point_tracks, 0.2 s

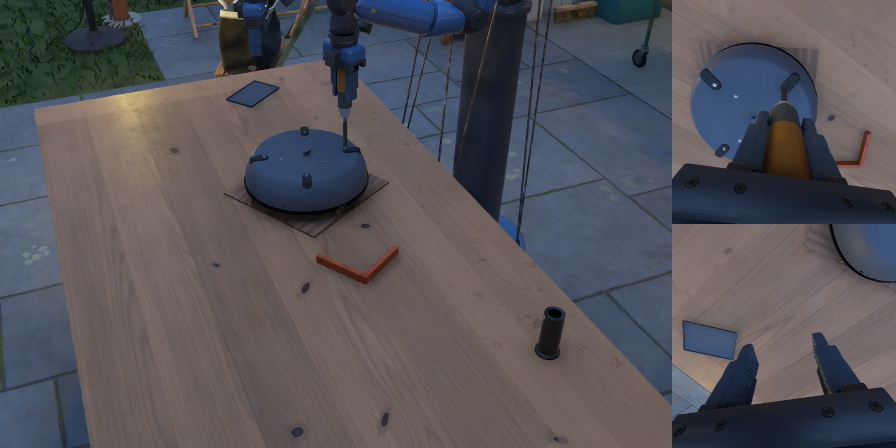R -204 -466 2060, 0 81 58, -10 58 -81, 60. L 20 -308 1843, 2 81 59, 68 42 -60, 34. Base. Camera 1855, -1 -81 -59
0: (254.4, -0.2, 1.990)
1: (259.8, 38.6, 2.092)
2: (254.4, 50.8, 2.028)
10: (342.9, 42.9, 1.773)
11: (351.6, 94.9, 1.827)
12: (335.7, 87.6, 1.859)
base: (0.000, 0.000, 0.000)

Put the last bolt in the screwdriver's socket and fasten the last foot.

0: (254.3, -0.2, 1.990)
1: (259.7, 38.7, 2.092)
2: (254.3, 50.9, 2.028)
10: (343.0, 43.9, 1.774)
11: (349.9, 95.0, 1.832)
12: (337.5, 89.2, 1.857)
